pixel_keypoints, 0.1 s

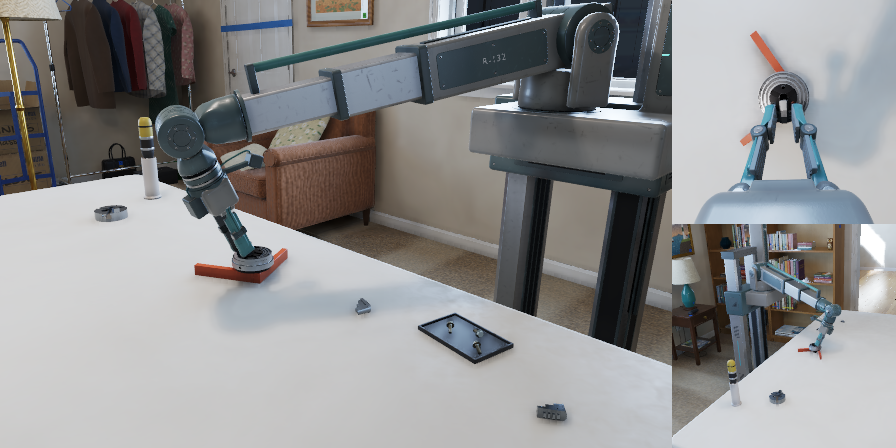R -170 35 974, 32 79 52, 62 24 -74, 20. Base. Camera 405, 0 -95 -31

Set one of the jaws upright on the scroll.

R374445500399524498408532502
